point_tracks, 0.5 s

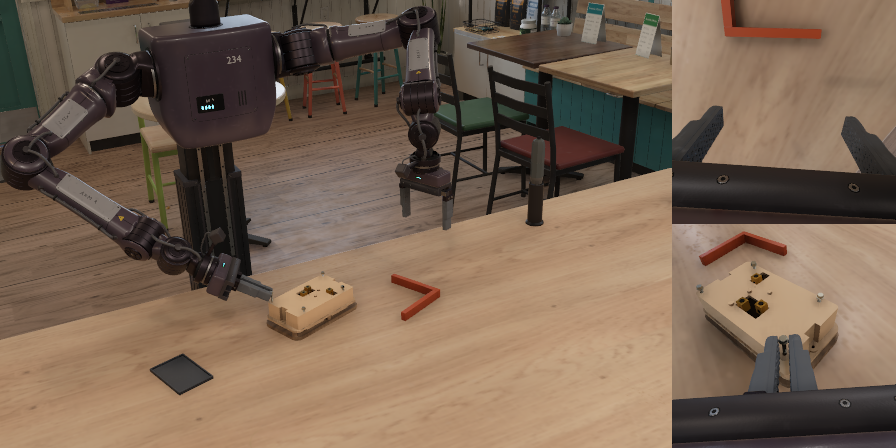R -151 148 1707, 91 39 16, -1 40 -92, 8. L 208 -15 1836, 6 91 41, -70 -25 66, 109. Base. Camera 1662, -5 -91 -41
0: (212.6, 270.8, 1.688)
1: (265.3, 288.9, 1.720)
2: (264.1, 295.2, 1.694)
10: (424.3, 167.9, 1.786)
11: (403.9, 209.9, 1.879)
12: (447.4, 223.7, 1.793)
base: (0.000, 0.000, 0.000)

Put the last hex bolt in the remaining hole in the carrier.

0: (212.5, 272.5, 1.689)
1: (265.0, 291.3, 1.718)
2: (264.2, 295.9, 1.699)
10: (424.2, 167.9, 1.786)
11: (403.9, 209.9, 1.878)
12: (447.4, 223.7, 1.793)
